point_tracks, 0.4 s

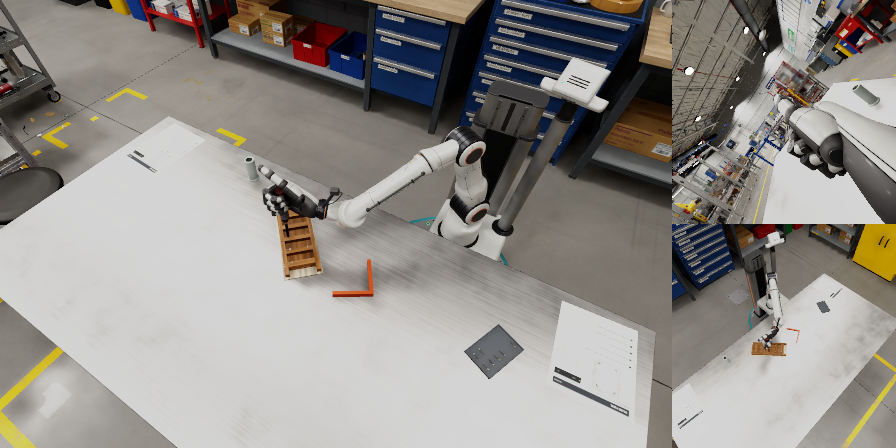R -244 -55 1118, -87 33 -35, -48 -72 51, 0, tips 92 136 113, 31 53 87, 8 50 78, -17 52 69, -40 57 89. Base. Camera 1847, 0 -63 -78
0: (290.2, 192.6, 1.161)
1: (254.8, 207.0, 1.113)
2: (252.3, 202.4, 1.123)
3: (0.092, 0.136, 0.113)
4: (0.031, 0.053, 0.087)
5: (0.008, 0.050, 0.078)
6: (-0.017, 0.052, 0.069)
7: (-0.040, 0.057, 0.089)
base: (0.000, 0.000, 0.000)

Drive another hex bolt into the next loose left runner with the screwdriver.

0: (290.2, 193.7, 1.164)
1: (254.8, 208.4, 1.117)
2: (252.4, 203.7, 1.128)
3: (0.091, 0.136, 0.113)
4: (0.031, 0.057, 0.083)
5: (0.008, 0.054, 0.078)
6: (-0.017, 0.053, 0.068)
7: (-0.040, 0.057, 0.087)
